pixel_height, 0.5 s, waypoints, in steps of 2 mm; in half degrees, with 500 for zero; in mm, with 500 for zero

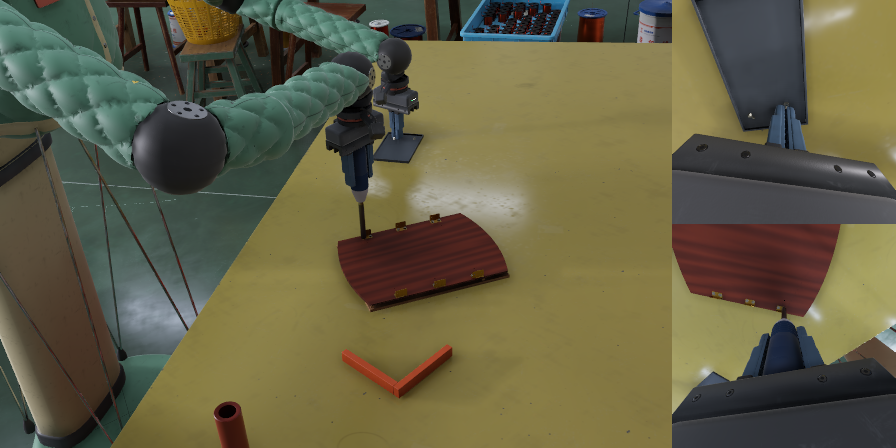R -20 727 1313, 0 100 3, -75 2 -66, 36. L 80 879 1793, 0 100 0, -76 0 65, 2. Camera 1655, -5 54 84, 100 9 0

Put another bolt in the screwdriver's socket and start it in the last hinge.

R359176464506500502464 L396129394497498501498
